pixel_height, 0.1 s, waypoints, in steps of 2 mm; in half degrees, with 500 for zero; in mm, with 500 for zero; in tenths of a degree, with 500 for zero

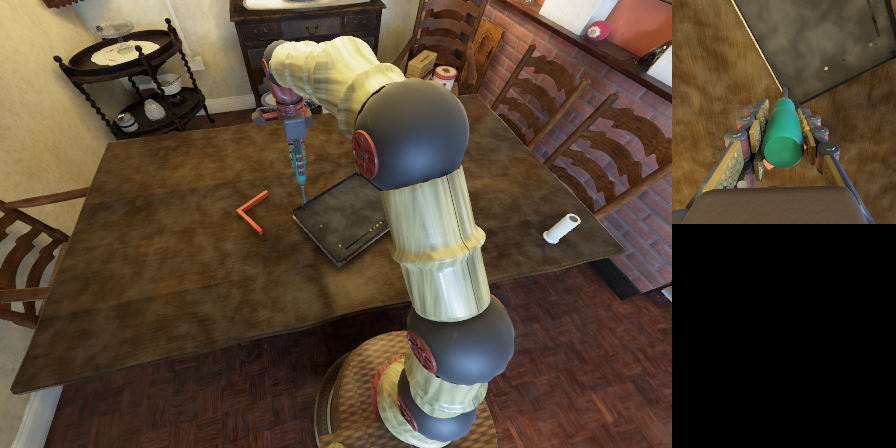R -104 544 591, 1 100 1, 24 1 -97, 34. Base. Camera 1536, 0 82 57, 100 0 0

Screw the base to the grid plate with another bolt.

R297167490500500499466 B500499500
